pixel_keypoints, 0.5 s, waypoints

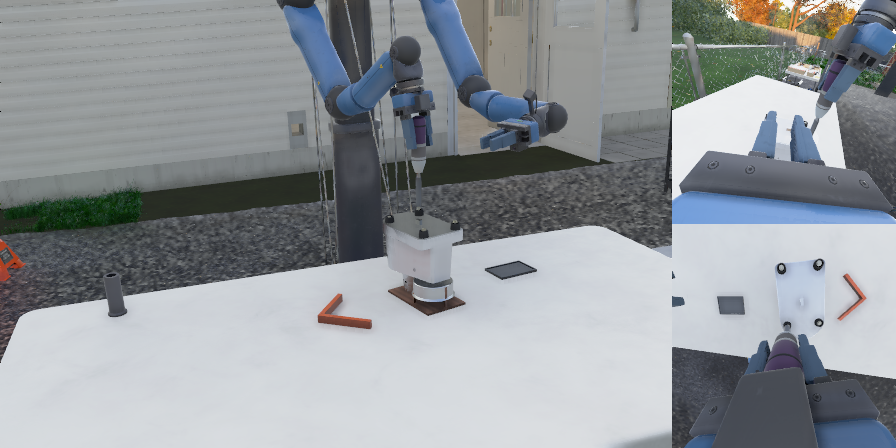R 206 -201 1697, 17 98 14, -83 22 -51, 41. L 377 -198 1685, -83 35 -43, -53 -23 82, 23. Base. Camera 1480, -6 -95 -31

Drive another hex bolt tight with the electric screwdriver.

R574296496585368490579370502 L686358500646377500658380500 B500500500
